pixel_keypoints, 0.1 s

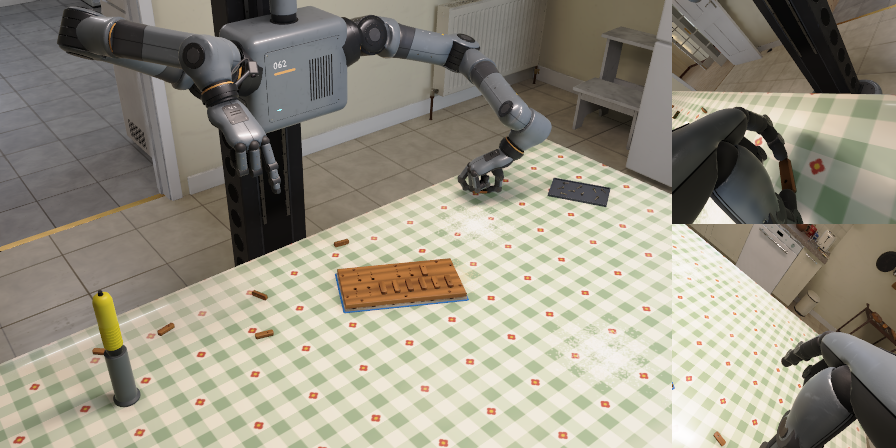R -148 -87 1242, 2 84 55, 58 43 -69, 71, tips 17 -13 122, 29 105 124, 6 44 75, -13 40 67. L 374 -81 1809, 1 84 55, 100 -2 1, 18, tips 17 -23 108, 26 -70 109, 6 -45 64, -14 -43 56. Base. Camera 950, -2 -84 -55

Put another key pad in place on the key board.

R411334500403411501431442498t500500500i500500500m500500500r500500501 L647391500646452500638453500t502490497i499511496m500500500r500501500 B500500500
